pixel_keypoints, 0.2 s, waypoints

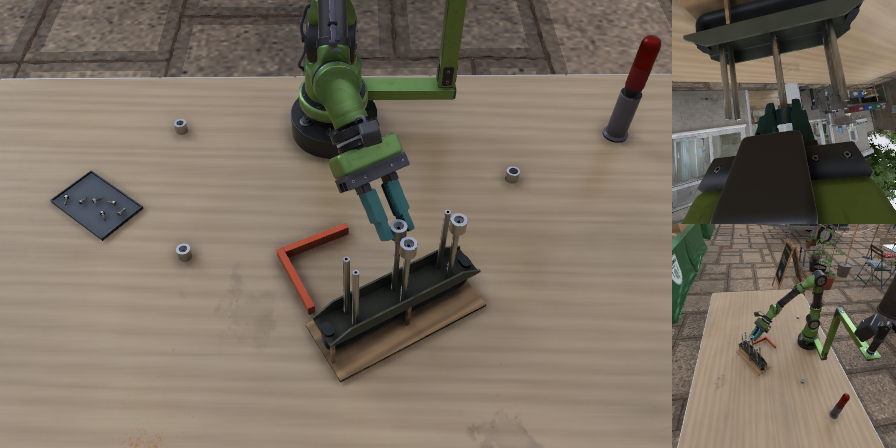R 82 5 968, 39 92 7, 87 -39 30, 23. Camera 956, -2 -63 -78

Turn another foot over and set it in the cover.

R525389503547514504567501501
